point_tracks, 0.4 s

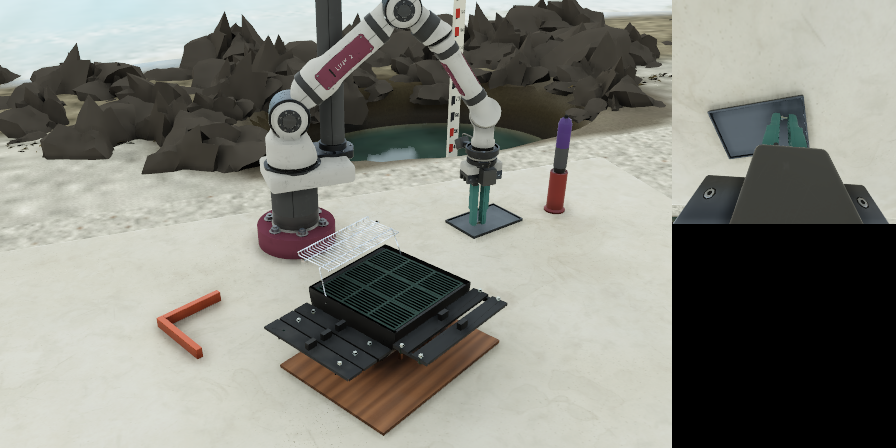R 313 -12 1584, 3 88 47, -95 17 -25, 11. Camera 773, -3 -88 -47
0: (480.1, 167.9, 1.527)
1: (482.9, 216.6, 1.588)
2: (470.3, 218.9, 1.580)

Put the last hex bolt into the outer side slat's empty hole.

0: (479.2, 171.0, 1.534)
1: (480.3, 218.9, 1.597)
2: (470.5, 222.1, 1.584)
